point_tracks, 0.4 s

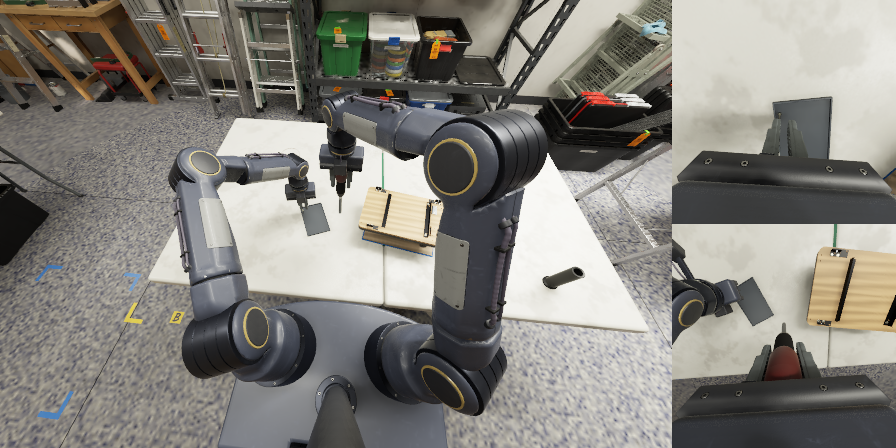R 15 -122 663, 0 52 86, 99 9 -6, 35. L -134 -74 929, 0 52 85, 99 -9 6, 10. Base. Camera 798, 0 -52 -85
0: (340.8, 149.5, 0.561)
1: (330.8, 181.1, 0.665)
2: (349.2, 182.6, 0.662)
10: (298.8, 186.0, 0.827)
11: (306.4, 204.9, 0.930)
12: (299.1, 205.5, 0.928)
base: (0.000, 0.000, 0.000)

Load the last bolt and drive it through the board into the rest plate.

0: (340.4, 149.4, 0.560)
1: (336.0, 181.6, 0.663)
2: (342.8, 182.2, 0.662)
10: (298.8, 186.1, 0.826)
11: (306.4, 204.9, 0.930)
12: (299.1, 205.5, 0.928)
